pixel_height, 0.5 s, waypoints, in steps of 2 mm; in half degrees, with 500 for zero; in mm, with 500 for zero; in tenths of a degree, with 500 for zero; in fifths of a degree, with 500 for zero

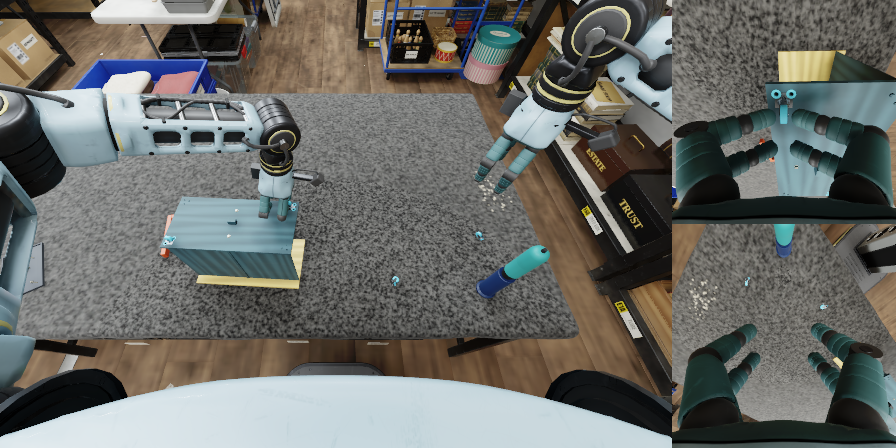R 290 350 329, 0 100 0, -71 0 -71, 56, tips 18 -36 131, 19 36 131, -19 36 131, -19 -36 131. L -132 502 361, -16 99 1, -8 0 -100, 13, tips 19 14 109, 19 -15 109, -19 -14 109, -19 14 109. Base. Head 0 58. Camera 1449, 0 85 53, 100 0 0

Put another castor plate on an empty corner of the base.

R500169549500500500501t500500500i500500500m500500500r500500500 L266190520500500500499t500499500i500500500m500500500r500500500 B500500500
